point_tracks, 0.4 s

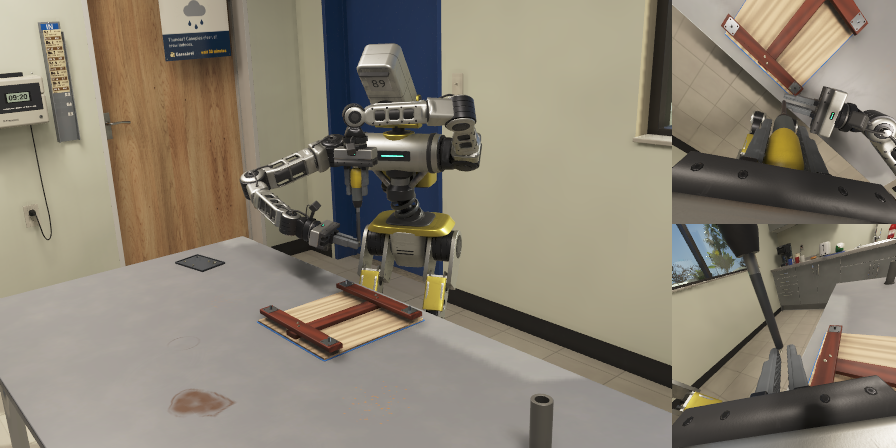R 55 56 1972, 91 28 -30, -38 29 -88, 11. L 59 -93 1928, 5 96 28, -92 -7 38, 34. Base. Camera 1529, -5 -96 -29
0: (316.3, 230.9, 2.009)
1: (356.3, 241.0, 1.986)
2: (352.5, 244.4, 1.959)
10: (354.5, 147.0, 1.894)
11: (347.0, 189.3, 1.938)
12: (365.2, 190.2, 1.918)
base: (0.000, 0.000, 0.000)

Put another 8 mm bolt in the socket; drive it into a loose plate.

0: (302.5, 226.4, 2.031)
1: (341.3, 238.8, 2.010)
2: (337.1, 242.7, 1.984)
10: (354.4, 146.7, 1.894)
11: (352.7, 189.3, 1.931)
12: (359.4, 189.6, 1.924)
